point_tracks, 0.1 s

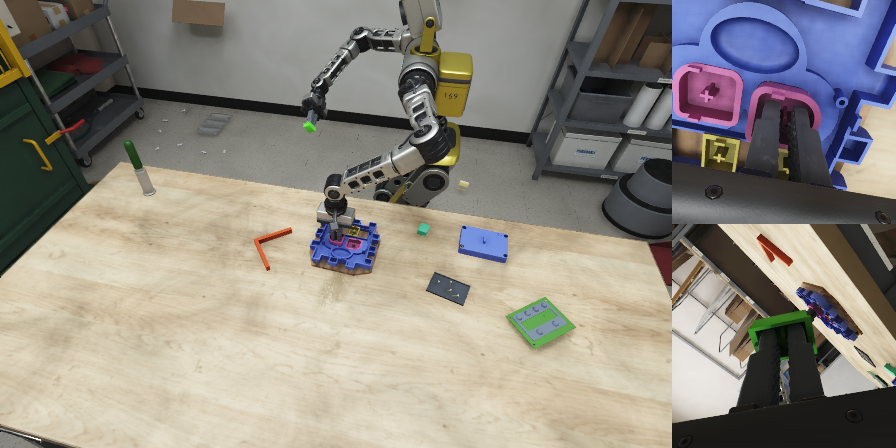R -101 -391 1562, -16 88 -45, 55 46 70, 9. L 1 42 1279, 1 71 71, -96 -19 21, 9. Base. Camera 983, 0 -71 -71
0: (315.1, 101.6, 1.616)
1: (307.3, 121.8, 1.552)
2: (311.6, 126.4, 1.572)
10: (335.0, 208.8, 1.194)
11: (331.1, 234.9, 1.282)
12: (339.6, 236.7, 1.276)
base: (0.000, 0.000, 0.000)

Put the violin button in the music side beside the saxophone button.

0: (315.1, 101.7, 1.616)
1: (308.0, 122.5, 1.555)
2: (311.0, 125.8, 1.569)
10: (335.0, 209.5, 1.196)
11: (332.4, 235.8, 1.283)
12: (338.3, 237.1, 1.279)
